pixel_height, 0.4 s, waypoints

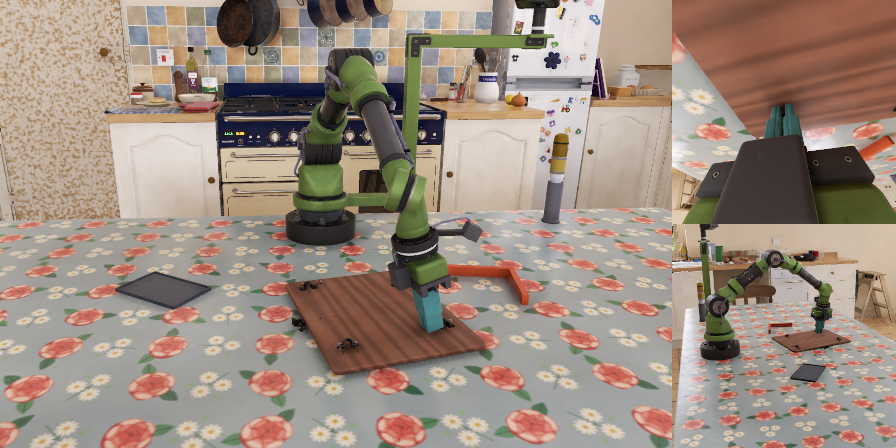R 153 408 775, 24 97 8, -31 0 95, 6. Camera 433, 0 31 95, 100 -1 0

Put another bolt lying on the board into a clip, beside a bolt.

R430320023500500500515
